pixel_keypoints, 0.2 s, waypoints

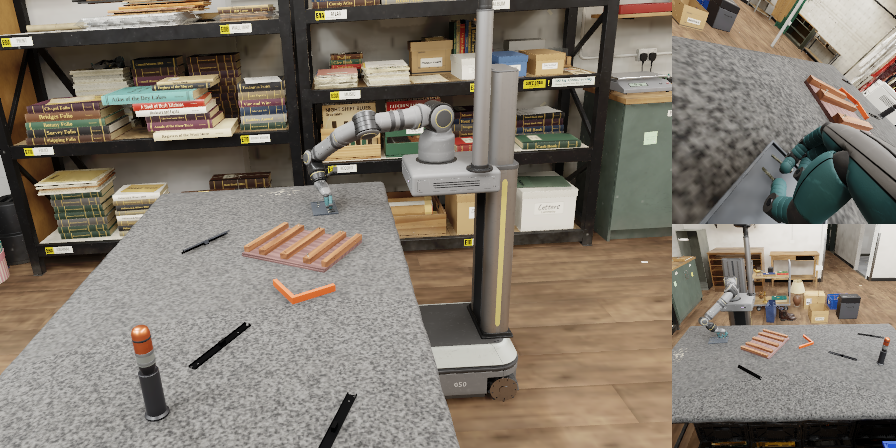R -24 -55 2179, 17 93 32, 19 29 -94, 2, tips 14 29 90, 15 50 91, 5 37 62. Base. Camera 743, -6 -93 -36

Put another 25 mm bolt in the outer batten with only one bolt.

R487435500493478498493479503t500500500i500500500m500500500 B500500500
